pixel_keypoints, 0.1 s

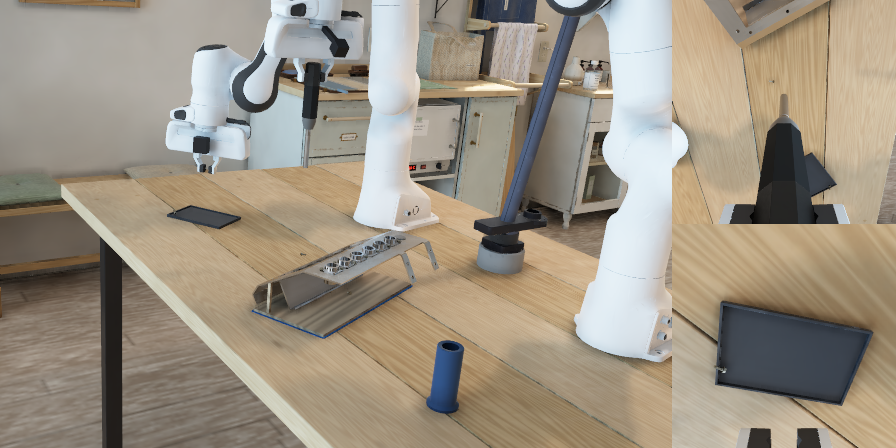R -306 -134 1850, -9 95 31, 97 16 -19, 13. L -45 -290 1519, -9 94 32, -87 8 -49, 28. Camera 595, 8 -95 -31

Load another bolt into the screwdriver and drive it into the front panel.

R365348500357422497371423503 L481182500471277504481277495
